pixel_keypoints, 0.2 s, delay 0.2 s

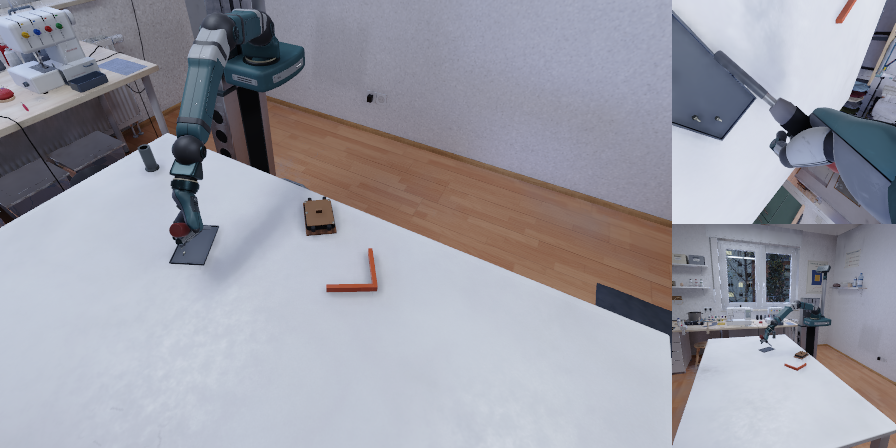R -416 49 891, -68 73 5, 72 68 -12, 0, tips 35 65 102, 20 40 65, 5 40 64. Base. Camera 780, 2 -70 -71

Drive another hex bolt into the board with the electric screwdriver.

R361468507322515482326523478t500501500i502509494m500506496 B500500500
